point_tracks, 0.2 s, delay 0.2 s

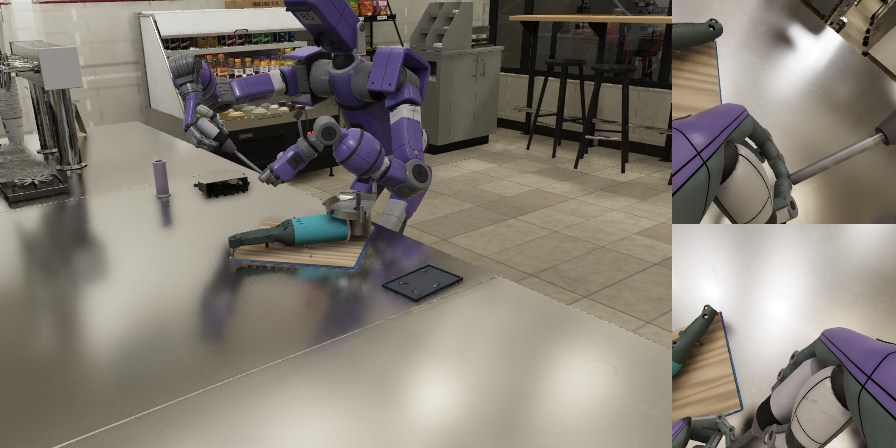R -317 -231 1677, 76 62 16, -55 76 -35, 29, tips 15 23 124, 24 67 125, 7 68 125, -10 43 55. L -202 -131 1713, -68 30 67, 35 -67 66, 0, tips 18 -39 106, 20 -51 108, 6 -45 63, -10 -43 56. Base. Camera 572, -2 -94 -34
0: (181.7, 108.3, 1.657)
1: (223.0, 131.0, 1.686)
2: (211.8, 143.9, 1.669)
3: (0.015, 0.023, 0.124)
4: (0.024, 0.067, 0.125)
5: (0.007, 0.068, 0.125)
6: (-0.010, 0.043, 0.055)
10: (289.1, 159.3, 1.634)
11: (263.1, 173.2, 1.720)
12: (260.0, 177.7, 1.707)
13: (0.018, -0.039, 0.106)
14: (0.020, -0.051, 0.108)
15: (0.006, -0.045, 0.063)
16: (-0.010, -0.043, 0.056)
base: (0.000, 0.000, 0.000)

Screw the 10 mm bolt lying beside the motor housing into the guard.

0: (181.4, 107.4, 1.658)
1: (221.1, 131.9, 1.684)
2: (213.4, 140.9, 1.672)
3: (0.019, 0.053, 0.115)
4: (0.021, 0.050, 0.119)
5: (0.006, 0.054, 0.119)
10: (288.4, 158.1, 1.633)
11: (262.3, 172.0, 1.719)
12: (259.2, 176.5, 1.706)
13: (0.021, -0.052, 0.097)
14: (0.021, -0.040, 0.101)
16: (-0.010, -0.042, 0.057)
